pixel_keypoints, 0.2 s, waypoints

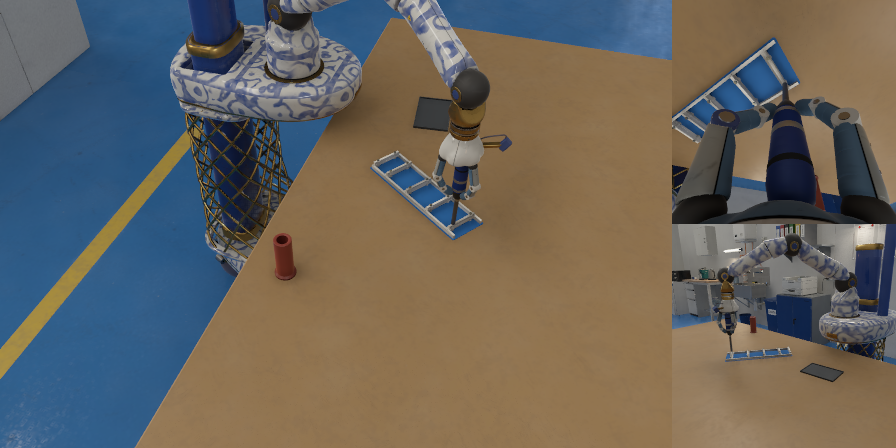R 263 -78 1386, 3 71 70, -46 63 -62, 20, tips 0 -17 145, 21 11 146, -10 9 145. Base. Camera 1056, -1 -71 -71

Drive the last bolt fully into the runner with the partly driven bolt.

R624386505621444504615457507t500529482i464480473m531479472 B500500500
